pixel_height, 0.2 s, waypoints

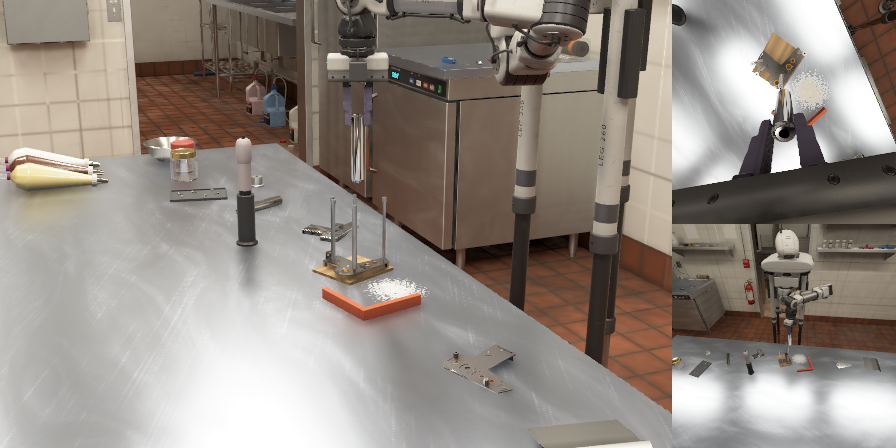R 39 327 1696, 0 100 1, 100 0 0, 24. Base. Camera 648, 0 30 95, 100 1 0

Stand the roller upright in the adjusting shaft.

R356119318500500500490 B500500500
